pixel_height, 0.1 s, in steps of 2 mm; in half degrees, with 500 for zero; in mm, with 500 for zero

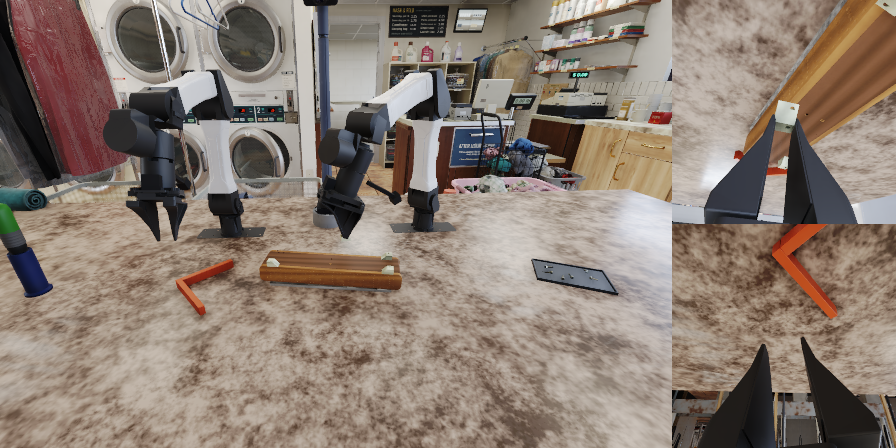R -348 270 552, 1 93 -38, 96 9 25, 28. L 21 310 641, -38 92 -8, 18 -2 -98, 15. Camera 1167, 0 41 91, 100 1 0

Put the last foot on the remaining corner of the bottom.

R166234449500500500501 L326231430499509501490
